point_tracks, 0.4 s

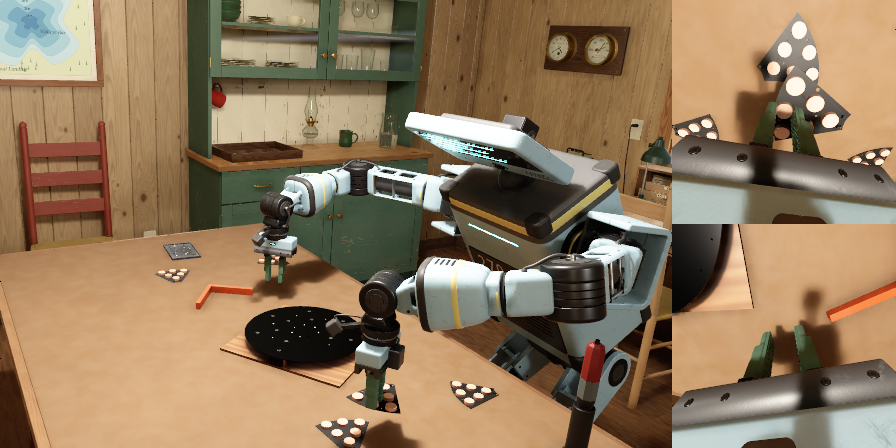R -174 150 1716, -6 96 28, -96 -13 25, 28. L 70 321 1118, -6 96 29, 41 -24 88, 20. Base. Camera 719, 6 -96 -29
0: (274.9, 235.8, 1.681)
1: (281.5, 277.5, 1.710)
2: (265.8, 274.8, 1.722)
10: (378.3, 338.3, 1.083)
11: (377.0, 391.7, 1.135)
12: (369.4, 402.4, 1.100)
base: (0.000, 0.000, 0.000)

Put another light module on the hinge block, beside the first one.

0: (274.9, 235.8, 1.681)
1: (281.5, 277.4, 1.710)
2: (265.8, 274.8, 1.722)
10: (378.4, 338.2, 1.083)
11: (375.2, 394.3, 1.126)
12: (371.4, 399.7, 1.109)
base: (0.003, -0.047, -0.052)
